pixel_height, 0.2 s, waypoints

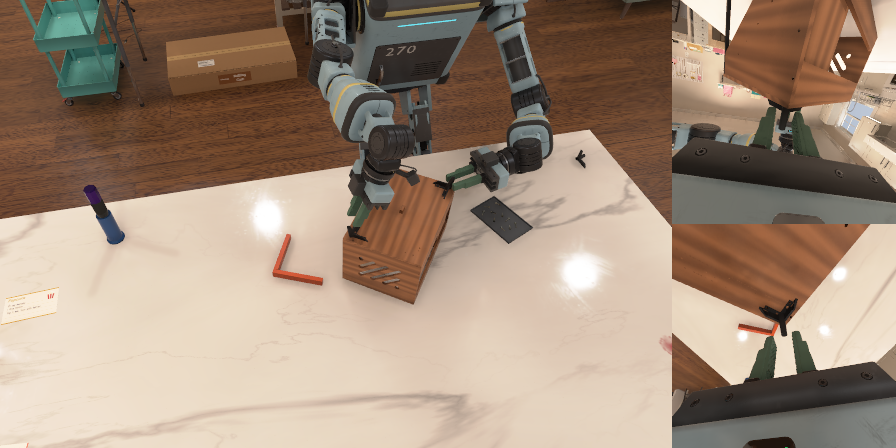R 38 852 744, -32 94 -12, 35 0 -94, 23. L 290 898 900, -94 13 -33, 33 -1 -94, 24. Base. Camera 1082, -1 76 65, 100 1 0

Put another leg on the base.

R355215230500500500500 L455180184 B500500500
